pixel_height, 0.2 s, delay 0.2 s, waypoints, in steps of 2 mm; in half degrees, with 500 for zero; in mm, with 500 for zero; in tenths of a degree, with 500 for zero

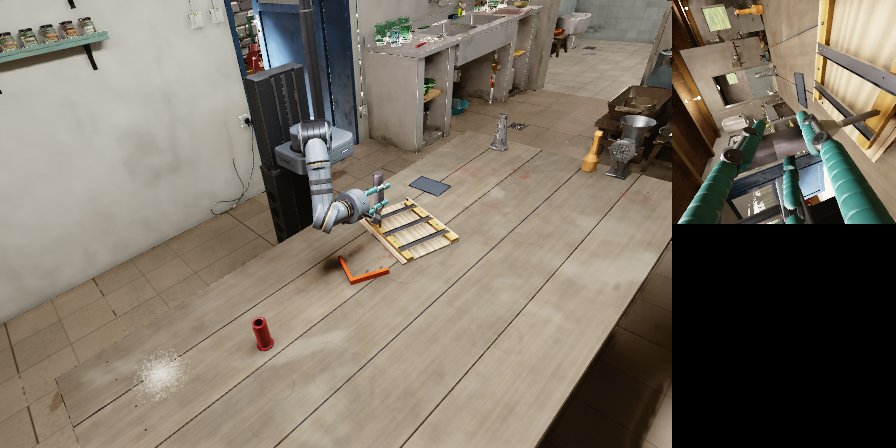R 82 726 1170, 61 24 76, 26 84 -47, 52. Base. Camera 1657, -6 58 81, 99 10 0

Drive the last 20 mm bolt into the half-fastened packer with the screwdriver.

R380193464499500500461 B500501500
